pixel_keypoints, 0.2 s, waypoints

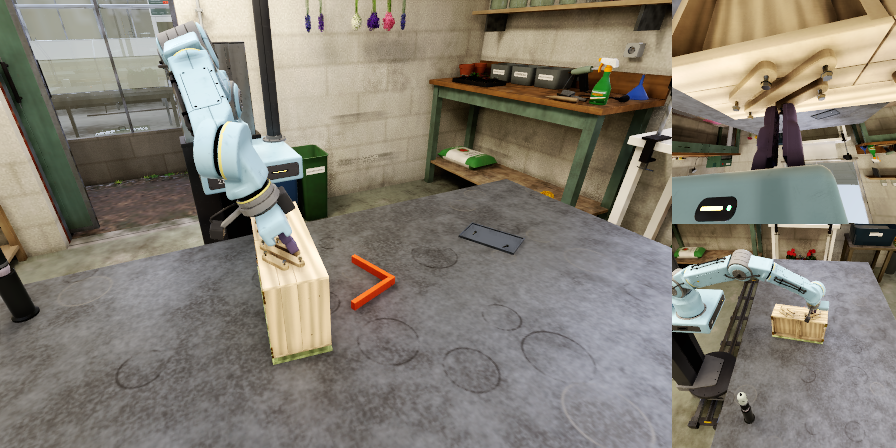R -81 34 630, 44 74 51, -30 -42 86, 6. Base. Camera 521, -2 -88 -48

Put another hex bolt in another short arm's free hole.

R417445516454531507453523500
